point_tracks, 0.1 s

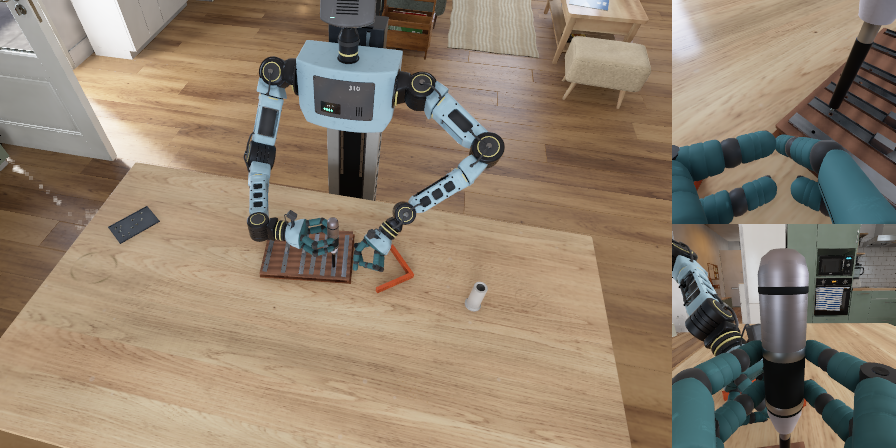R -12 42 1244, 98 15 -15, -21 75 -62, 25, tips 18 -21 131, 19 21 130, -19 21 130, -19 -21 130. L 65 133 1338, -64 76 13, -61 -61 51, 0, tips 1 0 132, 19 -13 105, -19 -13 106, -19 13 106. Base. Camera 1166, -1 -64 -77
0: (290.9, 231.2, 1.262)
1: (332.5, 231.7, 1.258)
2: (329.1, 243.9, 1.230)
3: (0.018, -0.021, 0.131)
4: (0.019, 0.021, 0.130)
5: (-0.019, 0.021, 0.130)
6: (-0.019, -0.021, 0.130)
10: (381.4, 236.7, 1.323)
11: (354.0, 263.6, 1.343)
12: (358.1, 267.9, 1.333)
13: (0.001, 0.000, 0.132)
14: (0.019, -0.013, 0.105)
15: (-0.019, -0.013, 0.106)
16: (-0.019, 0.013, 0.106)
base: (0.000, 0.000, 0.000)

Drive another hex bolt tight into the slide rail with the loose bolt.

0: (291.1, 231.1, 1.263)
1: (332.2, 233.5, 1.254)
2: (329.8, 241.7, 1.235)
3: (0.018, -0.001, 0.123)
4: (0.020, -0.011, 0.114)
5: (-0.018, -0.011, 0.114)
6: (-0.018, 0.010, 0.115)
10: (381.4, 236.7, 1.323)
11: (354.0, 263.6, 1.343)
12: (358.1, 267.8, 1.333)
13: (0.000, 0.000, 0.132)
